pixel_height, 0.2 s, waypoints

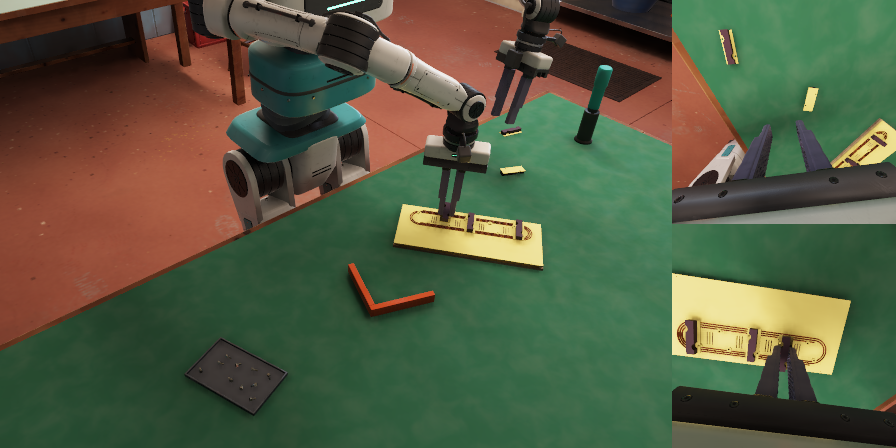R 255 806 1048, -1 100 0, -97 -1 23, 12. L 426 726 1327, -19 97 -16, 49 -5 -87, 40. Base. Camera 854, 1 63 78, 100 -1 0

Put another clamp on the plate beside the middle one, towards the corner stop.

R446208048500500499488 L509111092507504491500 B501500500
